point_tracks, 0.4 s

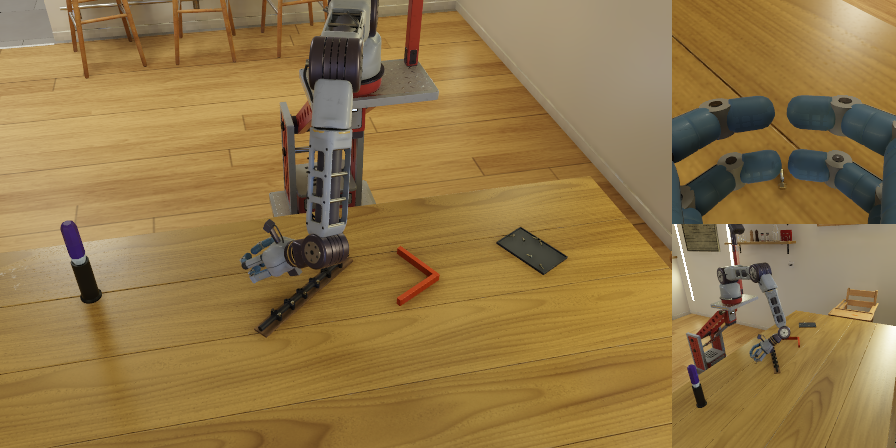R -197 85 1569, -69 13 71, 55 -54 64, 6, tips 18 -12 129, 18 10 128, -18 10 129, -18 -10 129. Base. Camera 1125, 1 -76 -64
0: (284.3, 254.3, 1.484)
1: (248.3, 262.3, 1.560)
2: (255.2, 255.9, 1.577)
3: (0.018, -0.012, 0.129)
4: (0.018, 0.010, 0.128)
5: (-0.018, 0.010, 0.129)
6: (-0.018, -0.010, 0.129)
base: (0.000, 0.000, 0.000)

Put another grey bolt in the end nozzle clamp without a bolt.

0: (285.8, 257.7, 1.489)
1: (247.8, 264.8, 1.562)
2: (256.1, 257.2, 1.582)
3: (0.018, -0.014, 0.130)
4: (0.018, 0.014, 0.130)
5: (-0.018, 0.014, 0.130)
6: (-0.018, -0.014, 0.130)
